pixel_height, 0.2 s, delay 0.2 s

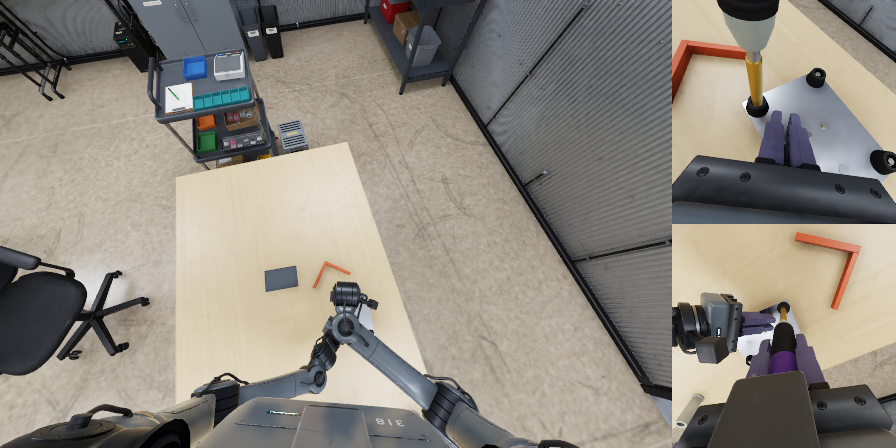R 27 848 40, 0 100 -1, 7 1 100, 29. L 41 994 -3, 40 63 66, 86 0 -51, 9. Base. Camera 1055, 0 93 36, 100 0 0

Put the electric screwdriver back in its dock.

R343298247500500500471 L344312063499500501501 B500500500
